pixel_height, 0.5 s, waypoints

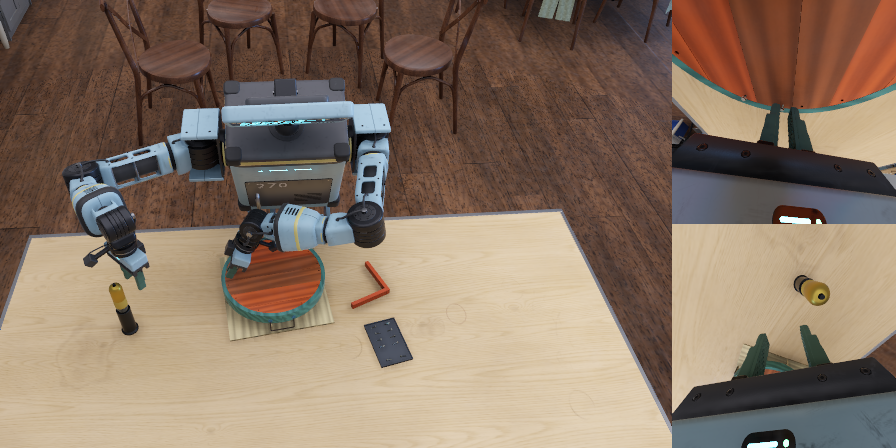R -492 1248 1008, 0 100 1, -77 -1 64, 44. L -275 1391 1159, -40 91 -3, 2 -3 -100, 13. Base. Camera 1495, 2 71 70, 100 -3 0

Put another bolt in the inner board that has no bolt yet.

R134278247 L272278130517489440500 B500500500
